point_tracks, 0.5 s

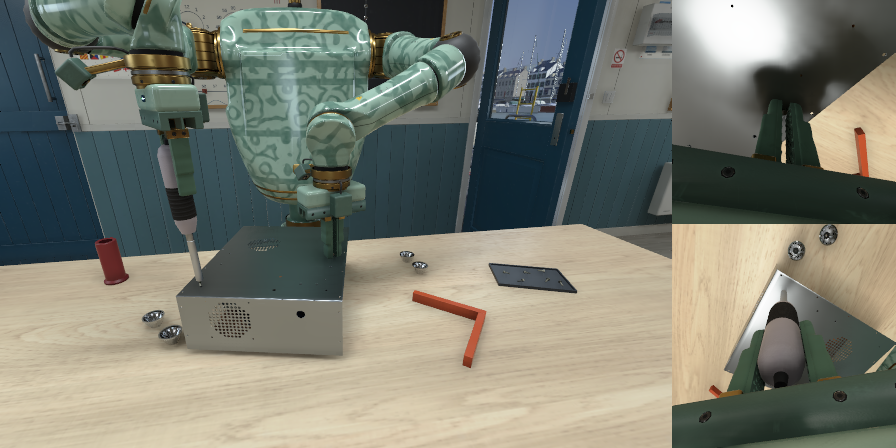R -209 -56 426, 0 93 38, -63 -29 72, 31. L -6 47 577, 1 94 35, 89 -17 42, 6. Base. Camera 364, -1 -94 -35
0: (162.5, 85.4, 0.381)
1: (186.6, 185.7, 0.408)
2: (176.0, 178.4, 0.444)
10: (330.5, 184.8, 0.536)
11: (337.8, 247.4, 0.583)
12: (325.2, 250.3, 0.572)
base: (0.000, 0.000, 0.000)

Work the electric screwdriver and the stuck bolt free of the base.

0: (162.4, 84.9, 0.380)
1: (183.1, 183.2, 0.418)
2: (178.9, 180.3, 0.433)
10: (330.9, 188.9, 0.539)
11: (337.4, 250.8, 0.586)
12: (326.1, 253.4, 0.576)
